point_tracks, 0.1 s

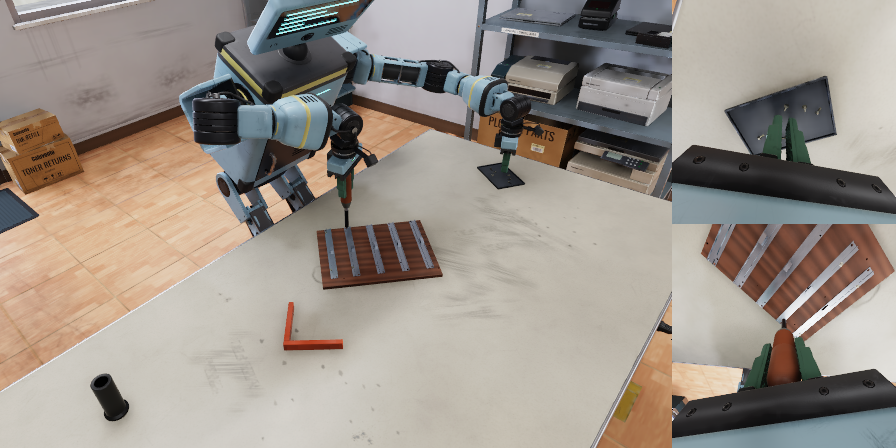R 27 -94 1294, 3 72 69, -46 63 -63, 31. L 563 -188 1603, 4 82 57, -32 55 -77, 8. Base. Camera 851, -5 -81 -59
0: (343.9, 151.3, 1.211)
1: (349.0, 182.6, 1.310)
2: (340.6, 193.5, 1.278)
10: (509.7, 133.2, 1.535)
11: (503.5, 168.5, 1.593)
12: (503.9, 164.7, 1.614)
base: (0.000, 0.000, 0.000)

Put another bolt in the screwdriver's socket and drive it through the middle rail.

0: (343.9, 151.3, 1.211)
1: (346.5, 185.8, 1.300)
2: (343.1, 190.1, 1.288)
10: (509.3, 134.9, 1.537)
11: (503.0, 169.9, 1.596)
12: (504.4, 165.9, 1.617)
